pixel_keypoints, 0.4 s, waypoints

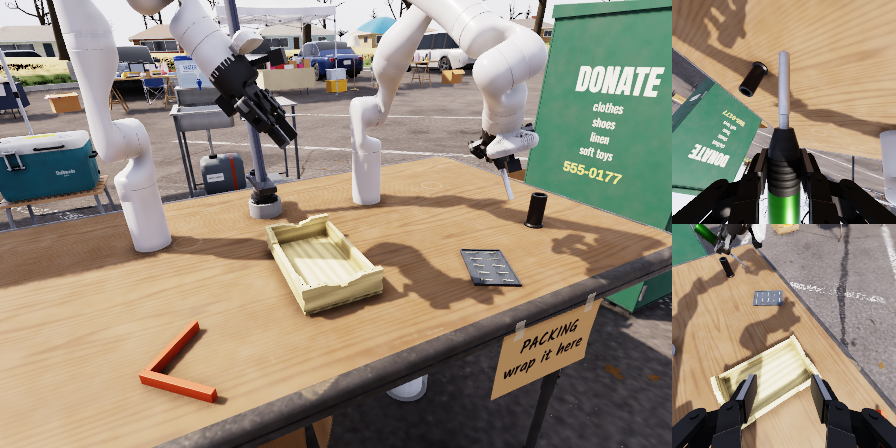R -97 -167 671, 64 72 27, -11 43 -89, 58. L 379 -166 850, 35 27 90, -93 25 29, 33. Camera 460, -4 -90 -43

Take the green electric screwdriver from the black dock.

R406294506457366505446381505 L634342452616408441633396464
